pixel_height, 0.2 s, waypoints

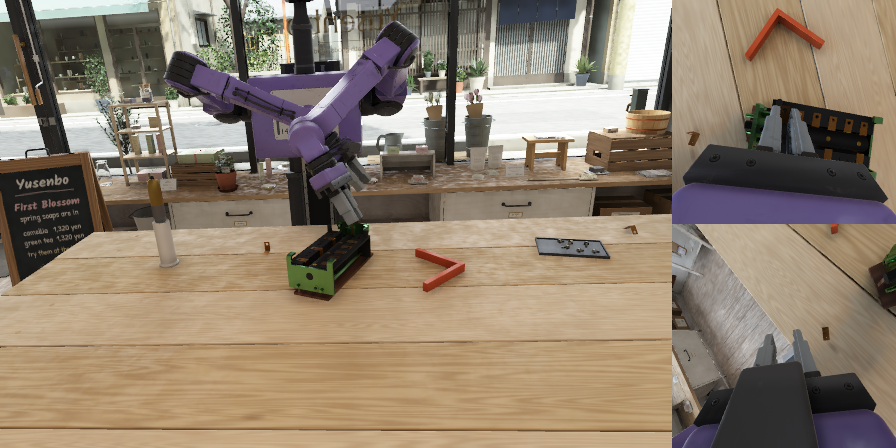R 51 337 1217, 61 79 -4, -54 37 -76, 26. L 18 356 999, 46 86 -23, -44 -1 -90, 14. Base. Camera 475, -2 35 94, 100 6 0

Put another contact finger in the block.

R361181138500500500500 L352216118500501500498 B500500500
